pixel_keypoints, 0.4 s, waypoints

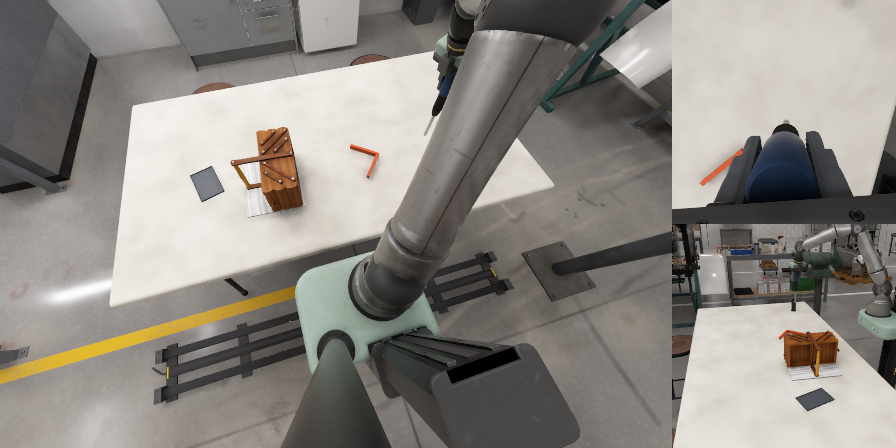R 321 -391 649, 20 28 94, 54 76 -35, 34. Base. Camera 780, 0 -40 -91

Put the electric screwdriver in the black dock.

R681244532654299522665313526 B500500500
